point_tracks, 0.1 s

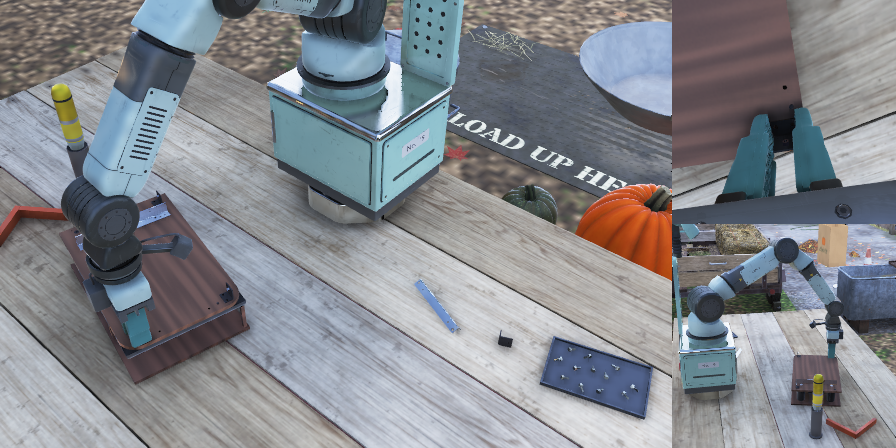R -286 152 1019, 1 76 65, 55 54 -64, 19. Camera 871, -1 -75 -66
0: (117.5, 269.3, 0.941)
1: (130.3, 320.6, 1.031)
2: (140.5, 337.8, 1.006)

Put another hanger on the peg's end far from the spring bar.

0: (117.6, 269.8, 0.941)
1: (132.9, 325.1, 1.026)
2: (138.1, 334.0, 1.013)
